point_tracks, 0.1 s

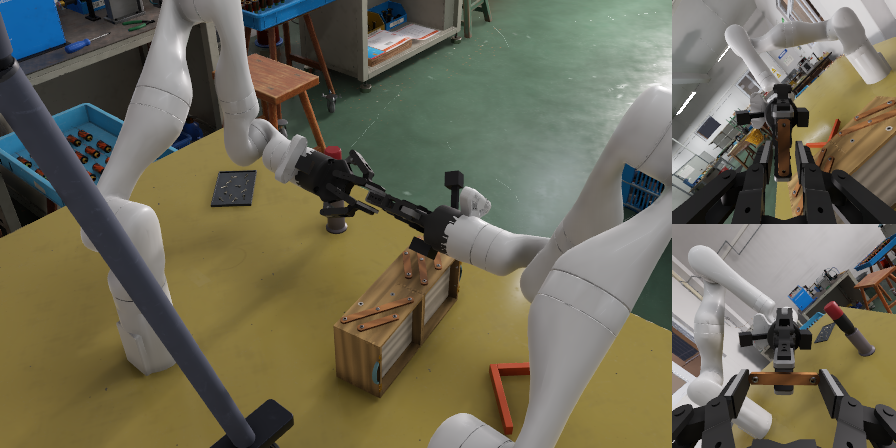R 86 -33 1212, -76 -35 55, 50 23 83, 73. L 59 -46 1232, 74 38 -56, -45 89 1, 26. Camera 945, -4 -80 -60
0: (443.9, 228.3, 1.146)
1: (372.8, 196.6, 1.173)
2: (396.7, 210.3, 1.251)
10: (318.9, 173.4, 1.299)
11: (362.8, 208.4, 1.233)
12: (374.5, 185.1, 1.232)

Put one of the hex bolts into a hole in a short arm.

0: (444.9, 229.1, 1.144)
1: (374.6, 197.7, 1.174)
2: (397.0, 210.5, 1.247)
10: (317.9, 172.8, 1.300)
11: (361.6, 208.0, 1.234)
12: (373.4, 184.4, 1.233)
